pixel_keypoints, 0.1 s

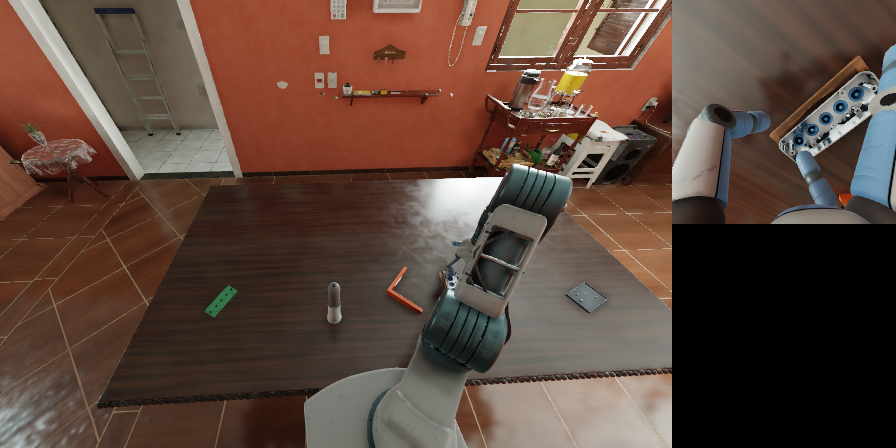R 453 174 894, 0 71 70, -100 -5 6, 50, tips 0 -34 158, 124 0 138, 0 34 158, -124 0 138. Base. Head -11 44. Camera 807, 0 -72 -70

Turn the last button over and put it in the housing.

R637541505636574504613572504t500500500i500500500m500501500r500500500
